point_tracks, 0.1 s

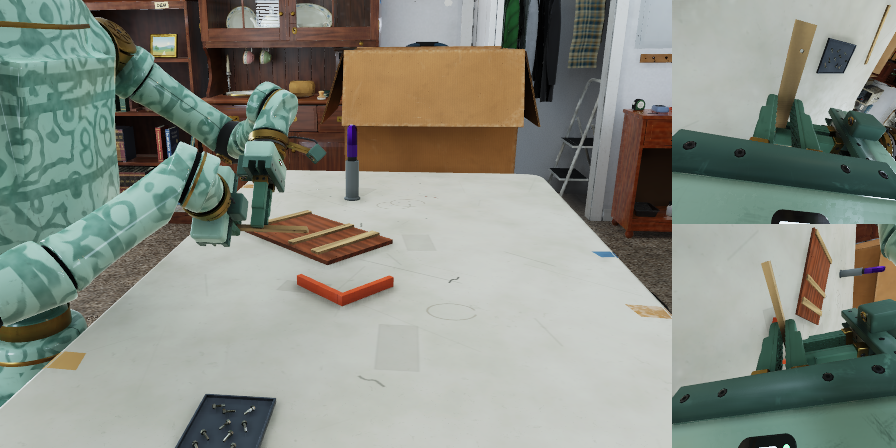R -167 3 967, 11 30 95, 7 -95 30, 6. L -125 -3 973, -7 95 -30, -12 -31 -94, 17. Base. Camera 458, -1 -95 -30
0: (209.0, 199.7, 0.853)
1: (231.1, 232.4, 0.963)
2: (232.9, 217.3, 0.971)
10: (266.3, 154.0, 1.009)
11: (255.9, 217.7, 0.956)
12: (261.2, 224.7, 0.991)
base: (0.000, 0.000, 0.000)

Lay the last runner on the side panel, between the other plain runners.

0: (209.3, 199.1, 0.854)
1: (230.5, 237.2, 0.961)
2: (233.6, 211.6, 0.974)
10: (266.3, 154.0, 1.010)
11: (257.3, 219.3, 0.964)
12: (260.2, 223.1, 0.983)
